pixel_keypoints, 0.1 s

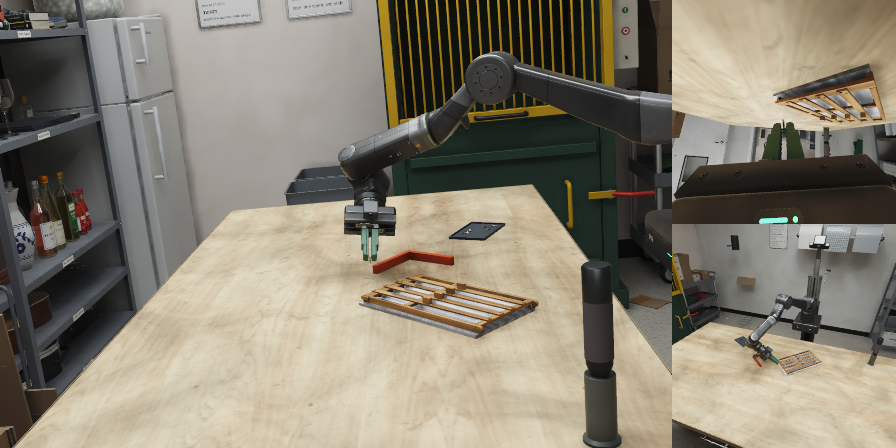R 71 62 1702, -3 72 -69, 100 3 0, 6. Base. Camera 1312, -11 -97 -24

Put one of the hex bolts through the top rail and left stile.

R528500494523560491532558490 B500500500
